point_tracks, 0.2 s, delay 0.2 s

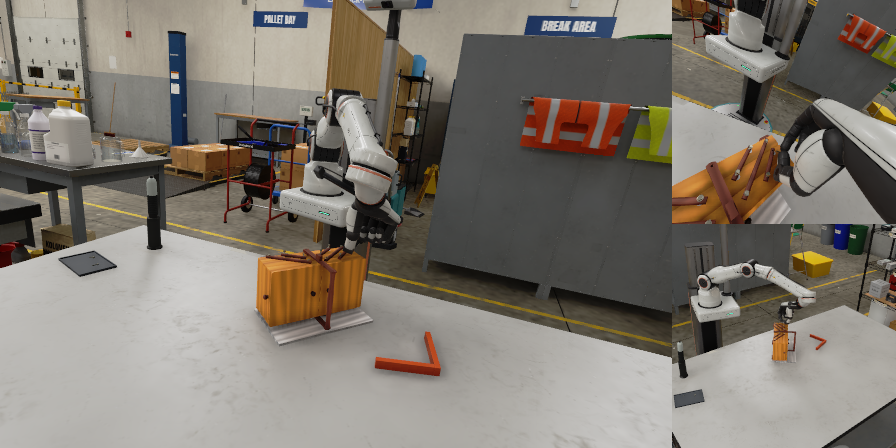R 43 66 969, -27 85 45, 46 -30 83, 0, tips 24 55 155, 26 76 157, 9 62 101, -14 58 90, -30 56 81. Base. Camera 503, 10 -95 -30
0: (366.4, 207.9, 0.915)
1: (350.3, 250.2, 0.961)
2: (353.6, 247.4, 0.978)
3: (0.024, 0.055, 0.155)
4: (0.026, 0.076, 0.157)
5: (0.009, 0.062, 0.101)
6: (-0.014, 0.058, 0.090)
7: (-0.030, 0.056, 0.081)
base: (0.000, 0.000, 0.000)

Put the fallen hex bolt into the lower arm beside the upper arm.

0: (366.4, 205.7, 0.913)
1: (350.2, 248.2, 0.959)
2: (353.6, 245.4, 0.976)
3: (0.024, 0.056, 0.154)
4: (0.026, 0.074, 0.156)
6: (-0.014, 0.057, 0.090)
